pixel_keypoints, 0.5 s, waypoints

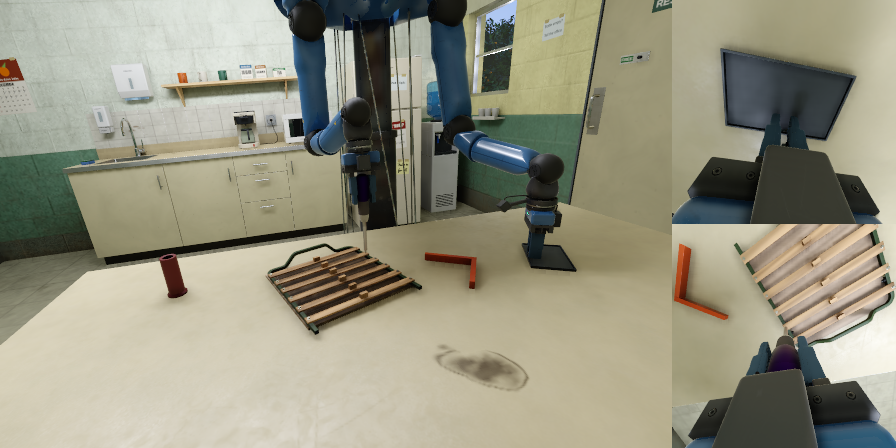R 75 -67 859, 10 98 18, -98 12 -12, 38. L 531 75 852, 8 94 33, -35 34 -87, 13. Base. Camera 412, -8 -94 -33

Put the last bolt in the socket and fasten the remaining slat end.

R523396501535461501517464502 L701477500697542506694538493 B500500500
